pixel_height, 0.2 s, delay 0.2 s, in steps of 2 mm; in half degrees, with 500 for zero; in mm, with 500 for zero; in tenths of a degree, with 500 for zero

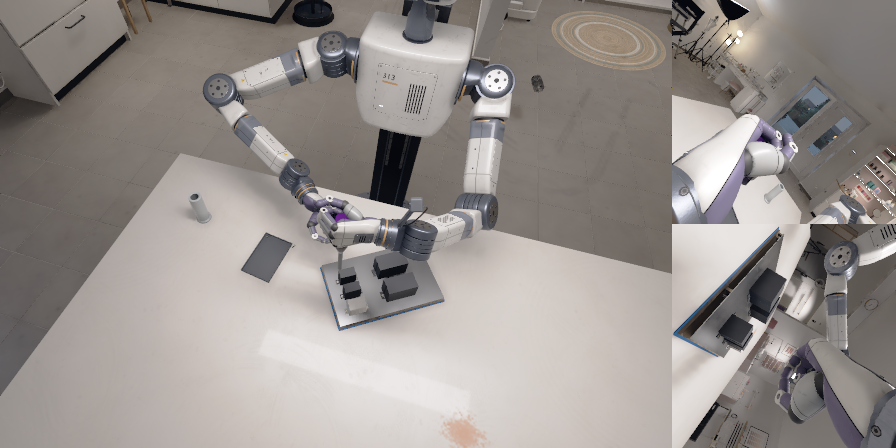R -14 862 521, -8 20 -98, 100 -1 -9, 0, tips 18 41 106, 19 54 107, 7 44 67, -10 42 59, -22 41 54. L -22 641 492, -68 -1 73, 72 15 68, 0, tips 36 -65 102, 20 -36 70, 5 -35 70, -9 -29 68, -21 -28 67. Base. Camera 1784, 2 83 56, 100 -2 0

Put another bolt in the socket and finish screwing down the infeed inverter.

R323242462499498501500t500501499i500498499m500500500l500500500 L319205565500500499500t498497498i502493486m500492486r498487482l498487480 B500500500
